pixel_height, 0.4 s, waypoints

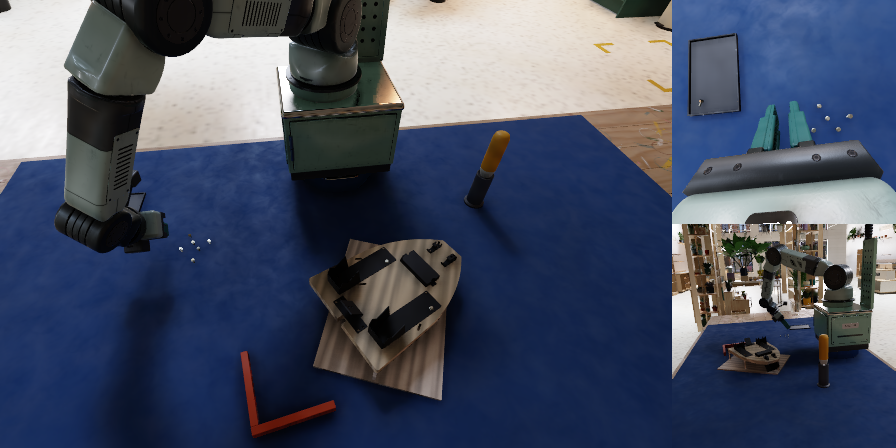R -370 585 485, -7 80 60, 99 -3 16, 18. Camera 633, 1 75 66, 100 -2 0

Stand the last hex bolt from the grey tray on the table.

R118223048451549505500
